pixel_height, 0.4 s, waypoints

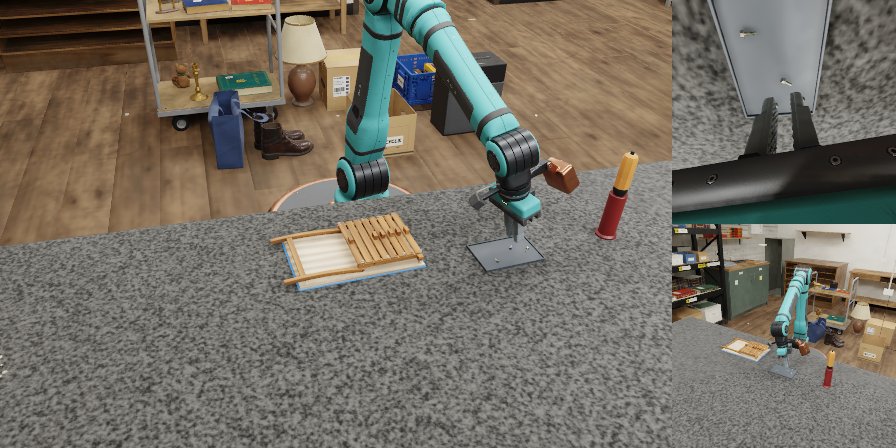R 402 805 1082, 22 97 11, -47 1 88, 15. Base. Camera 855, 0 58 81, 100 0 0

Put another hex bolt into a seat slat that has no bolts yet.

R513232051507448492497 B500500500
